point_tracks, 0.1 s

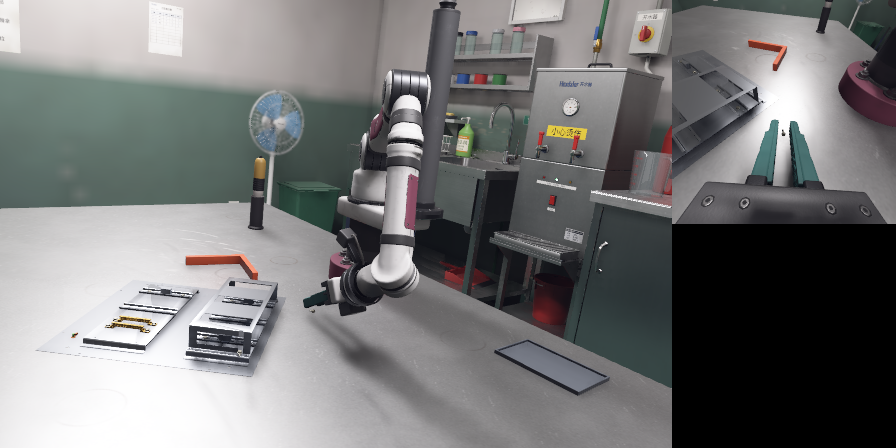R -38 142 949, -51 29 81, 84 -5 55, 15. Camera 376, 10 -97 -22
0: (349.0, 288.0, 0.852)
1: (305.9, 301.6, 0.939)
2: (322.3, 299.2, 0.958)

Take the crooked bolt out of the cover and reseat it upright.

0: (349.4, 286.6, 0.851)
1: (306.1, 300.3, 0.938)
2: (322.6, 297.9, 0.958)
